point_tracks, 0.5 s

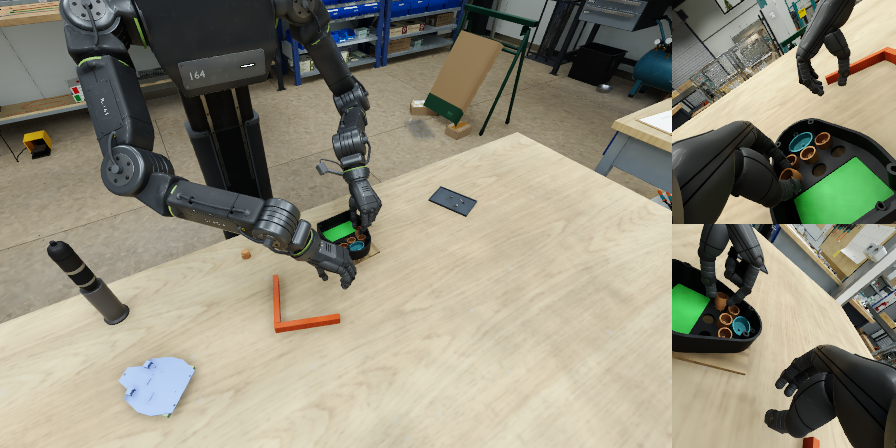R -4 111 708, 2 72 70, 100 -6 4, 24, tips 12 21 105, 18 58 105, 3 58 105, -11 58 103, -23 59 92. L 55 9 817, -10 81 58, -52 -54 66, 4, tips 13 -28 104, 13 -53 105, 5 -37 56, -8 -35 50, -18 -34 45. Base. Camera 617, -1 -72 -70
0: (331.8, 236.3, 0.625)
1: (322.8, 275.5, 0.708)
2: (343.4, 274.2, 0.709)
3: (0.012, 0.021, 0.105)
4: (0.018, 0.058, 0.105)
5: (0.003, 0.058, 0.105)
6: (-0.011, 0.058, 0.103)
7: (-0.023, 0.059, 0.092)
10: (364.4, 184.1, 0.748)
11: (354.3, 224.0, 0.825)
12: (359.9, 229.3, 0.809)
13: (0.013, -0.028, 0.104)
14: (0.013, -0.053, 0.105)
15: (0.005, -0.037, 0.056)
16: (-0.008, -0.035, 0.050)
17: (-0.018, -0.034, 0.045)
base: (0.000, 0.000, 0.000)

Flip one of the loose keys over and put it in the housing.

0: (331.9, 236.3, 0.625)
1: (322.8, 275.5, 0.708)
2: (343.4, 274.2, 0.709)
10: (357.3, 186.7, 0.742)
11: (354.2, 225.0, 0.825)
12: (358.7, 229.4, 0.812)
13: (0.014, -0.032, 0.103)
14: (0.014, -0.047, 0.103)
